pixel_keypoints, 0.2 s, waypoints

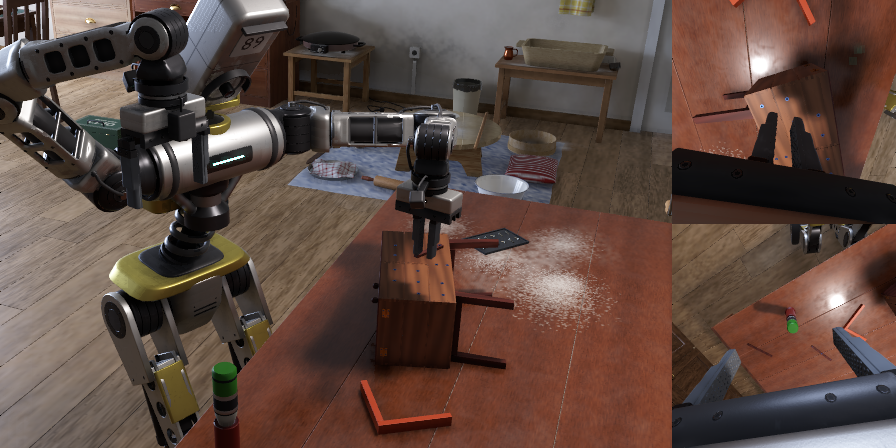R -233 -53 1095, -2 91 41, 60 -32 74, 110. L 164 47 1455, -3 91 42, -82 -26 51, 17. Base. Camera 885, 2 -91 -41

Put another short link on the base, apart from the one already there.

R323316500292462500363424499 L591448497577533497595543497 B512501561
